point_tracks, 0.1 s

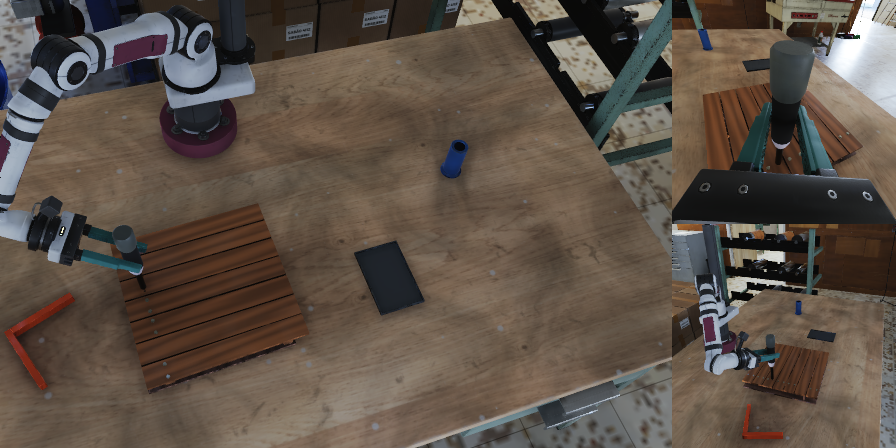R -348 58 1160, 91 29 29, -10 84 -53, 29. Camera 1210, 8 -52 -85
0: (65.0, 236.8, 1.125)
1: (139.4, 243.9, 1.173)
2: (132.2, 268.5, 1.147)

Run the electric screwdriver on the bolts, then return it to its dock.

0: (66.5, 237.3, 1.128)
1: (138.5, 251.7, 1.169)
2: (135.5, 261.9, 1.159)
